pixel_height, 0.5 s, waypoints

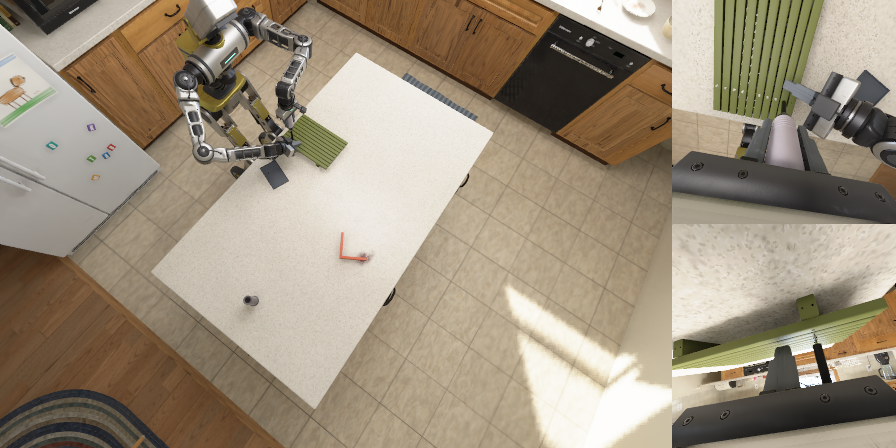R -156 1309 859, 59 57 57, -70 -1 72, 0. L -186 1173 887, 0 100 0, -59 0 -81, 34. Base. Camera 1364, 3 95 30, 100 -4 0

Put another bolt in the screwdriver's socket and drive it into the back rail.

R297142056 L289122188500500500490 B500500500
